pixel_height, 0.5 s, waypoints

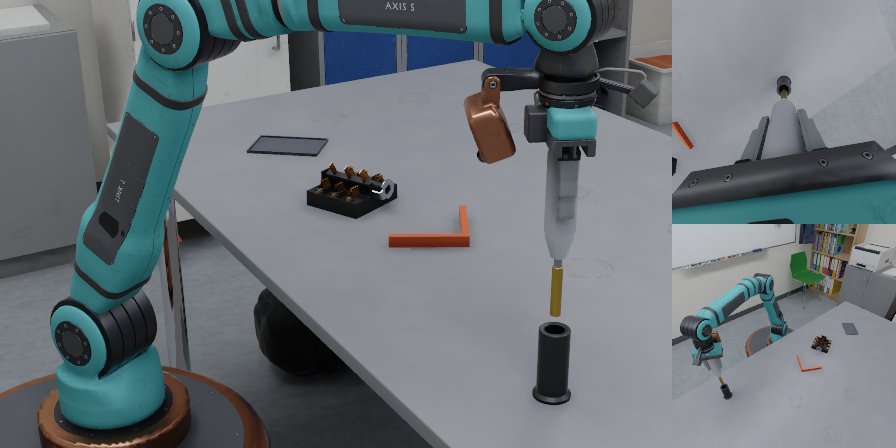R 246 498 1204, 0 100 0, 0 0 -100, 37. Base. Camera 764, -1 40 92, 100 3 0

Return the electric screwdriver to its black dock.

R559247203500500500463
